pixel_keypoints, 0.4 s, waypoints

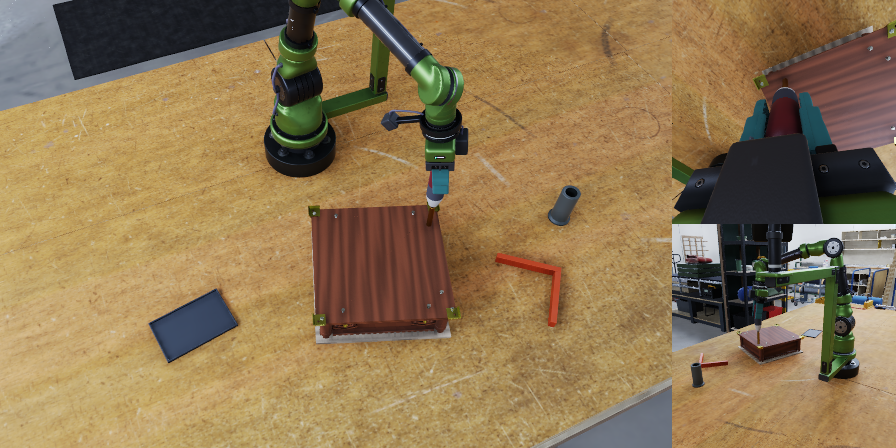R 193 -83 1125, 14 61 78, -13 80 -59, 34. Camera 1097, 1 -58 -81

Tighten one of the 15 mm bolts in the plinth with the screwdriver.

R603364503603419501602447506
